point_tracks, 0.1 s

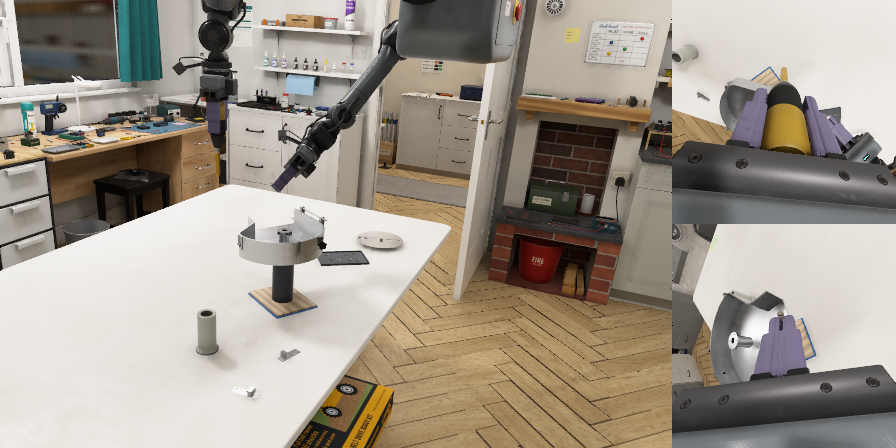R -156 -104 1489, -56 71 -42, -38 23 90, 2. L -286 -235 1326, -6 94 33, 16 -32 93, 36. Base. Camera 652, 6 -94 -33
0: (303.3, 155.3, 1.540)
1: (278.5, 183.4, 1.479)
2: (276.3, 185.8, 1.499)
10: (215.9, 74.4, 1.287)
11: (220.7, 124.0, 1.353)
12: (212.2, 127.4, 1.300)
base: (0.000, 0.000, 0.000)

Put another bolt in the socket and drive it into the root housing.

0: (290.7, 159.7, 1.526)
1: (263.1, 182.7, 1.454)
2: (259.5, 184.0, 1.469)
10: (215.6, 73.9, 1.286)
11: (219.9, 123.8, 1.348)
12: (212.7, 126.8, 1.304)
